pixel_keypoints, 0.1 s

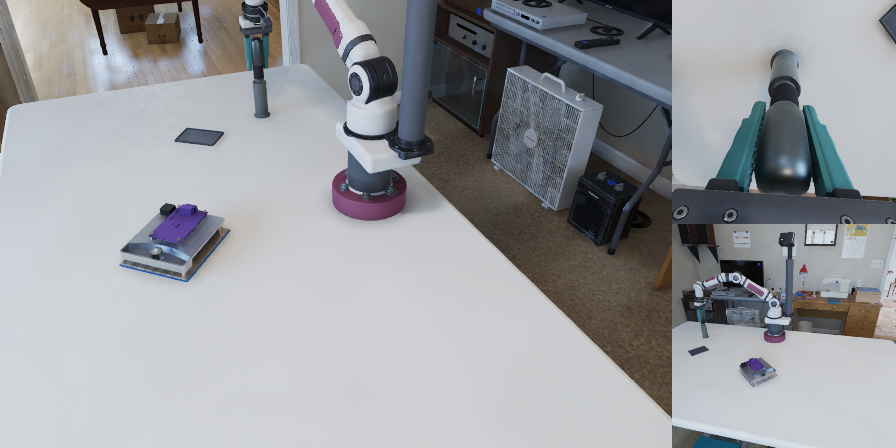R -222 -451 1595, -5 74 67, -93 22 -31, 36. Camera 721, 0 -81 -59

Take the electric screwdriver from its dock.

R419195496428256495415259498
